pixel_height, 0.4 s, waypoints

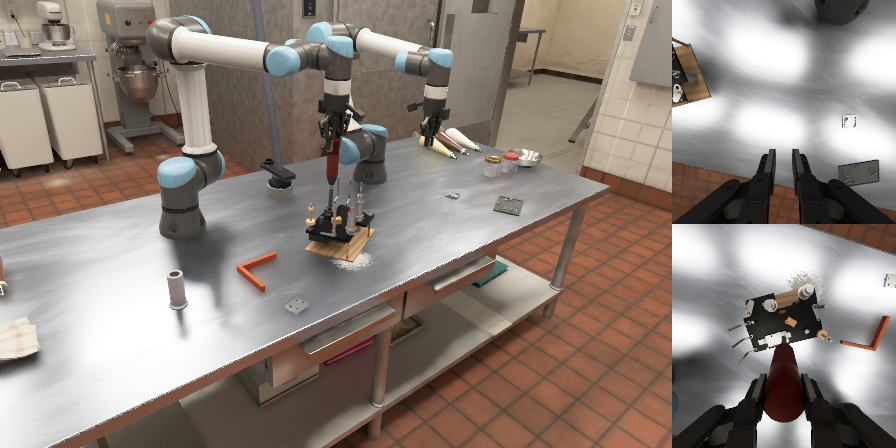R 12 445 1386, -2 100 2, -60 0 -80, 36. L 346 493 1602, 0 100 1, 60 0 80, 18. Camera 775, 2 46 89, 100 -4 0

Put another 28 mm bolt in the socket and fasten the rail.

R333144319500500500464 L428139282501500502499
